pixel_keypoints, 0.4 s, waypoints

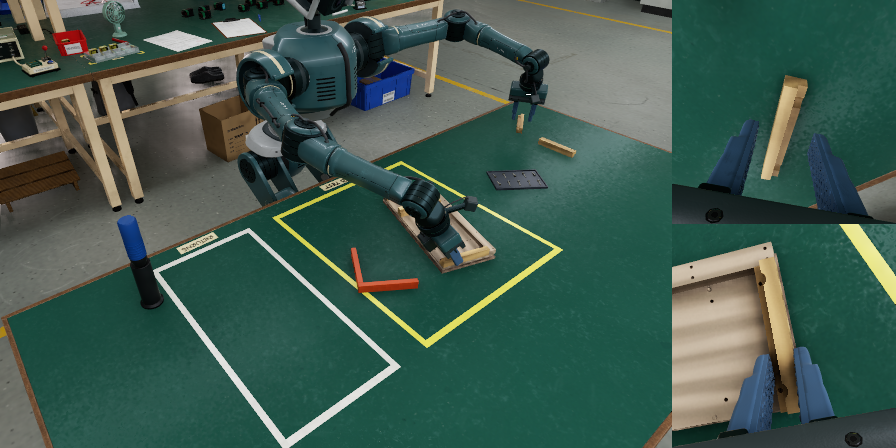R 268 72 1137, 47 58 66, 36 56 -75, 18. L 627 -363 1692, 9 63 77, -95 -19 26, 42. Base. Camera 1535, -1 -80 -60

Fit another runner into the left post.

R598500501610536505623557496 L691294500 B500500500
